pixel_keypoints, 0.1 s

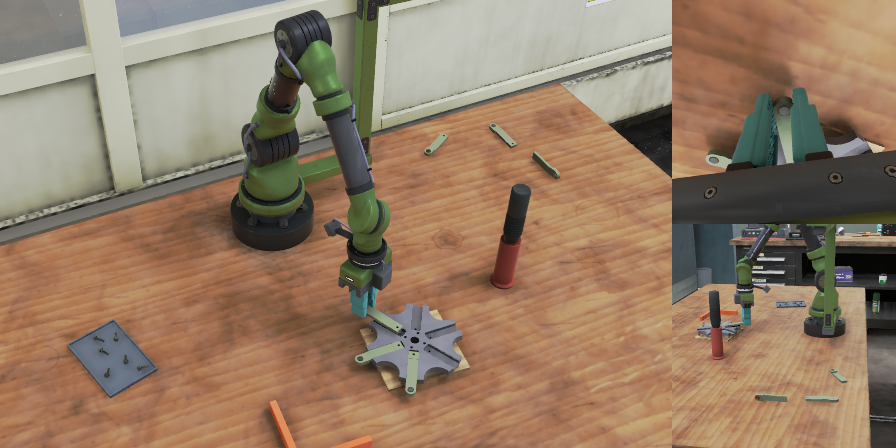R 50 148 1681, -2 74 68, 61 -53 59, 17. Camera 1290, 3 -73 -68

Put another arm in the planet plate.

R529551501523626504529616498
